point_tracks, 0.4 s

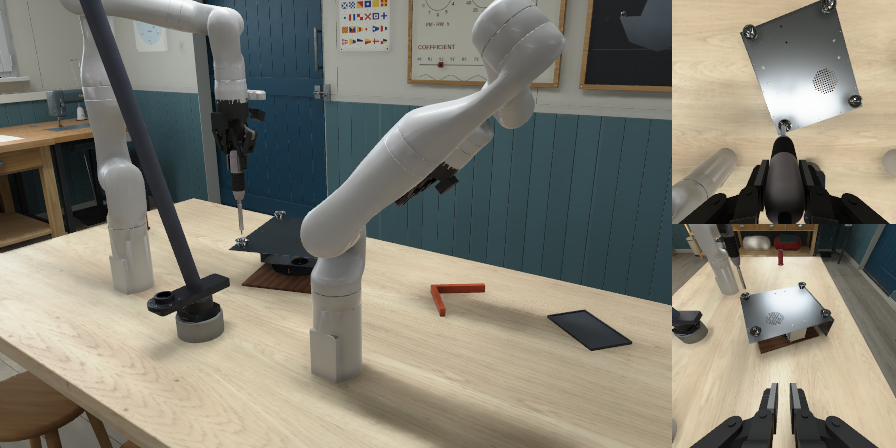R 155 -63 1258, -54 55 63, 61 -26 75, 12. L -240 -153 1349, 2 95 32, 80 18 -58, 31. Camera 599, -2 -95 -31
0: (439.7, 162.0, 1.182)
1: (400.6, 196.7, 1.246)
2: (408.0, 193.5, 1.270)
10: (231.5, 108.9, 1.311)
11: (242.8, 160.7, 1.334)
12: (228.1, 158.2, 1.364)

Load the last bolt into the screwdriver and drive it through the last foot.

0: (439.7, 161.9, 1.182)
1: (400.5, 196.6, 1.246)
2: (407.9, 193.4, 1.270)
10: (232.5, 116.5, 1.312)
11: (242.3, 167.8, 1.339)
12: (230.3, 165.7, 1.362)
